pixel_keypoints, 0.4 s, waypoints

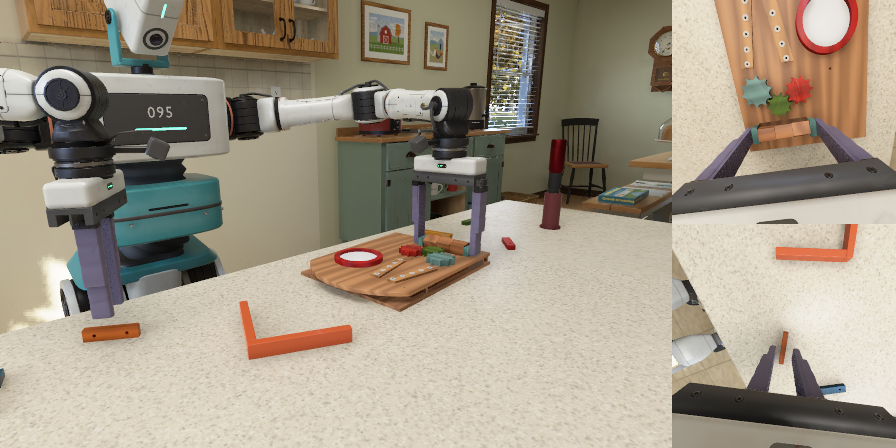R -299 102 560, 2 97 25, 18 24 -95, 30. L 215 35 839, 2 97 25, -70 -16 69, 112. Base. Camera 283, -2 -97 -25

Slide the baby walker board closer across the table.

R258480500279602500266626500 L594431544569510537619526548 B500500500
